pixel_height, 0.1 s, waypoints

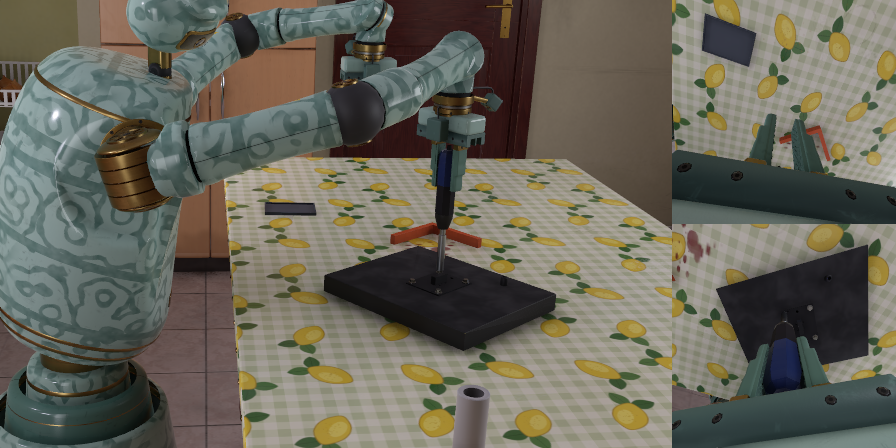R 206 412 1528, 0 100 0, 68 0 -73, 31. L 80 386 1948, 0 100 0, 98 0 18, 20. Base. Camera 617, 1 31 95, 100 -4 0

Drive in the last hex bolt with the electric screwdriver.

R446182202499500501490 L365114231500500500500 B500500500
